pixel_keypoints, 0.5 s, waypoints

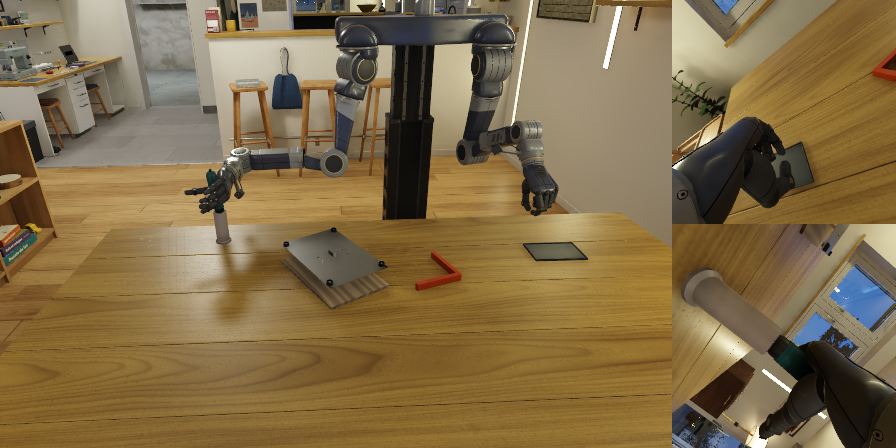R -404 -68 1335, -80 36 -48, 60 45 -66, 96, tips 16 -12 123, 21 105 125, 4 104 126, -12 105 122, -29 100 105. L 555 -29 1311, 1 90 44, -19 -43 88, 2, tips 17 -34 106, 18 -59 108, 6 -43 74, -10 -40 66, -21 -39 59. Base. Camera 677, -2 -90 -44

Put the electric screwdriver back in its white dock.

R407438515t500499500i500501500m500502500r500502499l501504498 L700424500689480503695487497t500500500i500500500m500500500r500500500l500500500 B500500500
